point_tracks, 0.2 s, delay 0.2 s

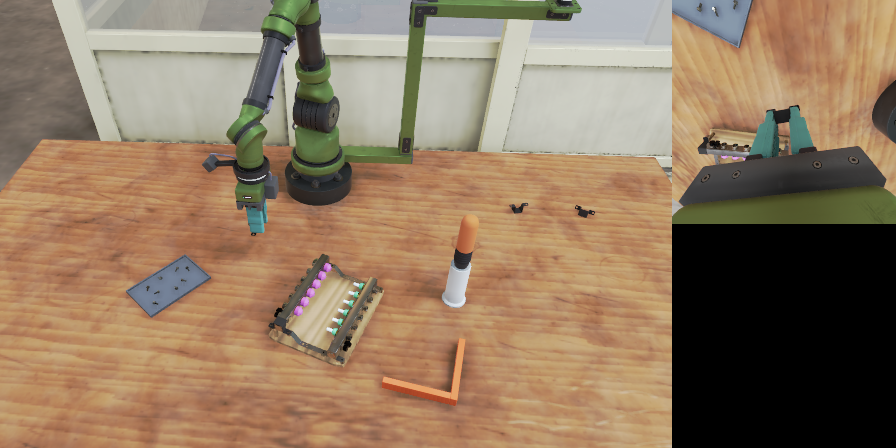R -160 -4 1140, 0 73 68, 12 -67 73, 20. Camera 884, 0 -74 -68
0: (251.6, 175.3, 1.058)
1: (255.5, 227.8, 1.125)
2: (259.8, 214.9, 1.154)

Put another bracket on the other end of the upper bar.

0: (287.8, 184.2, 1.045)
1: (294.7, 234.4, 1.117)
2: (288.2, 226.0, 1.135)
